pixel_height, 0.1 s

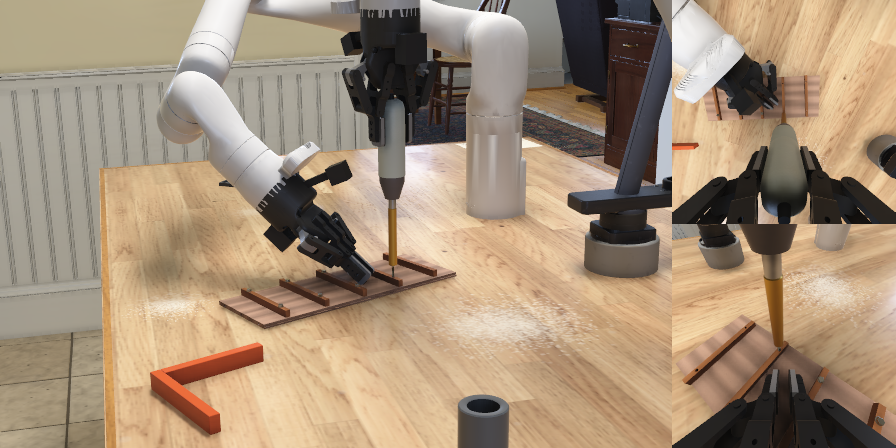R 13 418 1294, 71 67 -21, -29 0 -96, 10. L 65 228 1284, 0 100 0, 84 0 55, 36. Camera 450, -1 27 96, 100 3 0

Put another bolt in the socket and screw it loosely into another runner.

R353268027500500501500 L391124222500500500490
